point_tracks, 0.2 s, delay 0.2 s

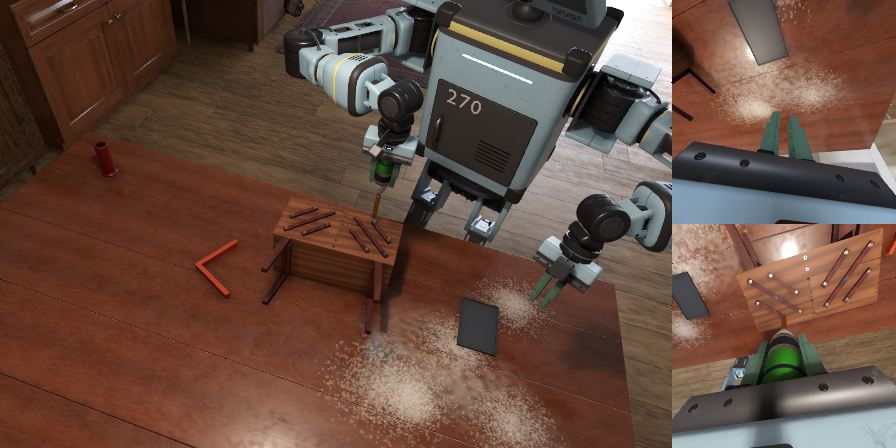R 108 -106 1097, -10 67 73, -95 -28 13, 37. L 418 154 967, -34 80 50, 68 58 -46, 12. Base. Camera 1019, 9 -68 -73
0: (391.3, 135.6, 1.009)
1: (393.5, 180.7, 1.093)
2: (369.8, 174.1, 1.100)
10: (573.2, 253.5, 0.907)
11: (545.6, 303.4, 0.960)
12: (531.9, 293.2, 0.975)
base: (0.000, 0.000, 0.000)

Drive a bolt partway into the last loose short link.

0: (393.2, 132.7, 1.012)
1: (387.6, 175.7, 1.099)
2: (379.3, 173.5, 1.101)
10: (573.2, 253.5, 0.907)
11: (545.6, 303.3, 0.960)
12: (531.9, 293.2, 0.975)
